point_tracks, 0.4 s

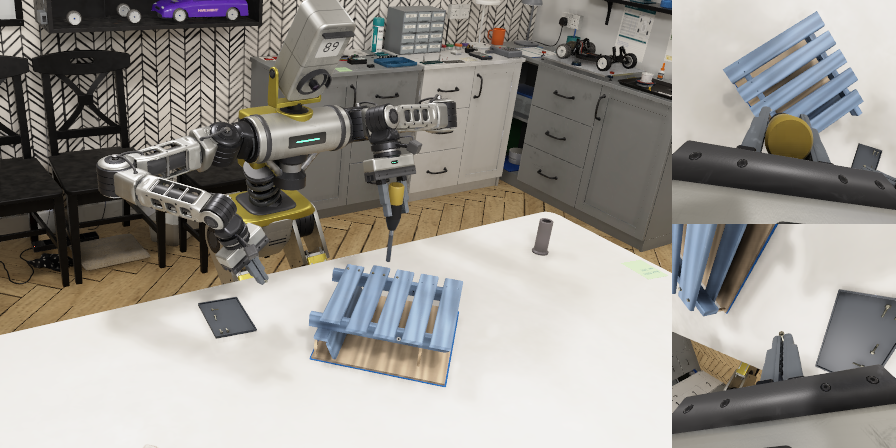R -172 123 1696, 37 72 59, -63 66 -40, 2. L 136 -33 1680, 16 99 6, -86 16 -49, 36. Base. Camera 944, 7 -90 -42
0: (236.6, 239.7, 1.626)
1: (263.5, 273.1, 1.701)
2: (257.1, 279.7, 1.692)
10: (386.9, 156.4, 1.673)
11: (384.8, 210.6, 1.666)
12: (405.0, 206.8, 1.693)
base: (0.000, 0.000, 0.000)

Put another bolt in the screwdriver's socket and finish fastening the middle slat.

0: (237.3, 239.9, 1.646)
1: (273.3, 259.6, 1.729)
2: (273.2, 266.7, 1.716)
10: (366.2, 144.7, 1.672)
11: (361.0, 198.3, 1.667)
12: (379.9, 196.8, 1.682)
